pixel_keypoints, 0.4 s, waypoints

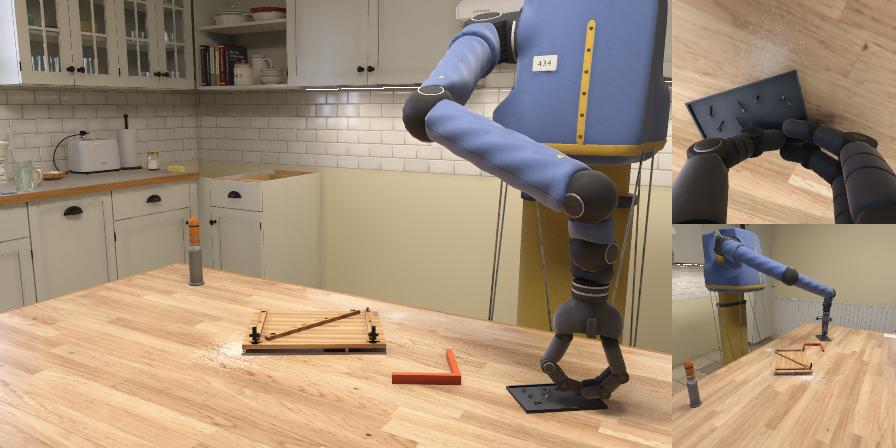R 440 302 1084, 1 98 19, 97 4 -23, 0, tips 0 -11 159, 15 8 160, -15 6 159. Base. Camera 523, 0 -98 -19

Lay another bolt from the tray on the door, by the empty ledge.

R748654500738748500749750500t500501499i500498499m500501500 B500500500
